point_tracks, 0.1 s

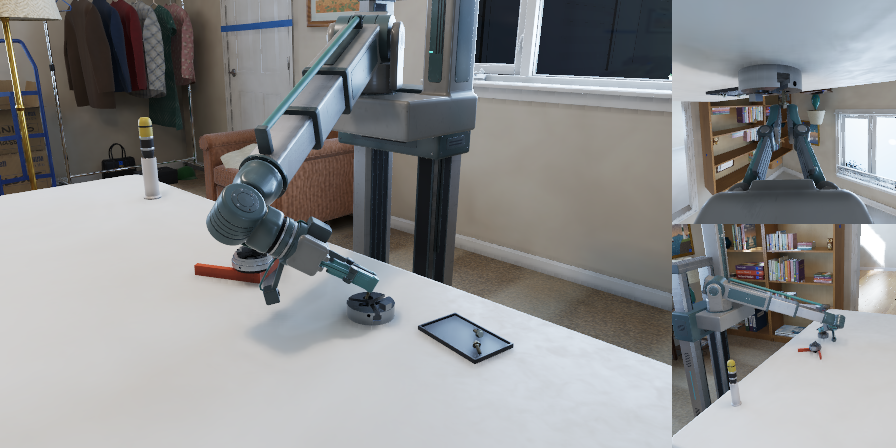R 48 87 867, 85 44 27, -14 -31 94, 7. Base. Camera 405, 0 -95 -31
0: (298.9, 245.4, 0.834)
1: (367.0, 281.7, 0.854)
2: (363.6, 274.8, 0.880)
base: (0.000, 0.000, 0.000)

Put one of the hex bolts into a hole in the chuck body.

0: (299.7, 246.7, 0.836)
1: (367.4, 282.7, 0.857)
2: (364.4, 276.3, 0.880)
